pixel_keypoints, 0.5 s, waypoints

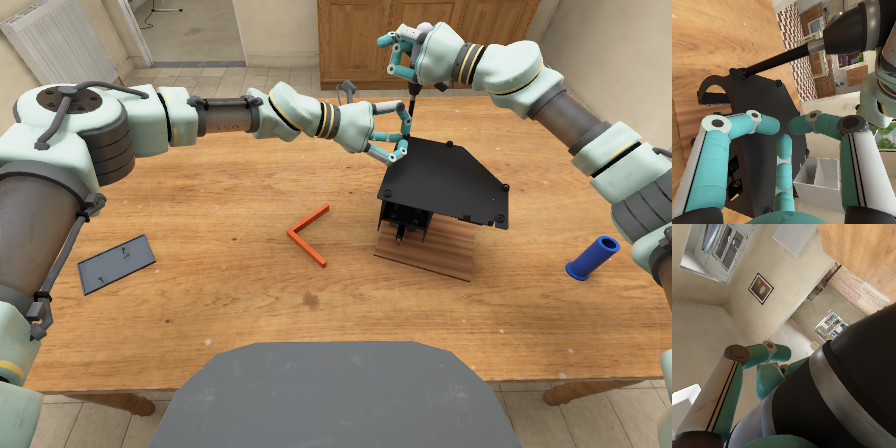R 80 -332 576, -83 -43 36, -55 73 -41, 2, tips 0 0 136, -5 -3 83, 13 -16 80. L 135 -167 615, 92 8 37, 30 -75 -59, 13, tips 0 15 132, 12 -7 132, -12 -7 133. Base. Camera 616, 0 -63 -77

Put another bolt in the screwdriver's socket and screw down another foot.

R605252503547224505539235501t500500500i515521440m465518440 L512354502572357498564384504t500500500i500500500m500500499 B500500500
